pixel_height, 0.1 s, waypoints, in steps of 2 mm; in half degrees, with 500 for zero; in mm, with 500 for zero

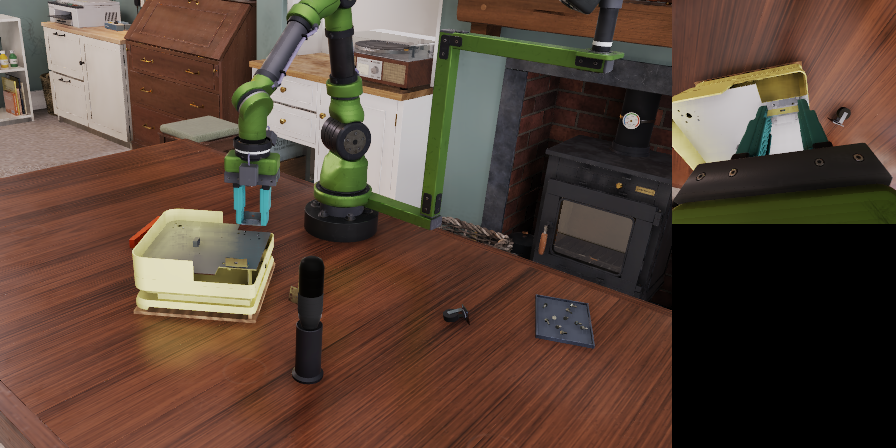R -135 482 1126, 0 100 0, 100 0 -7, 36. Camera 1362, 2 40 92, 100 -5 0

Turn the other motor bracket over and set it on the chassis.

R252215440500500500490
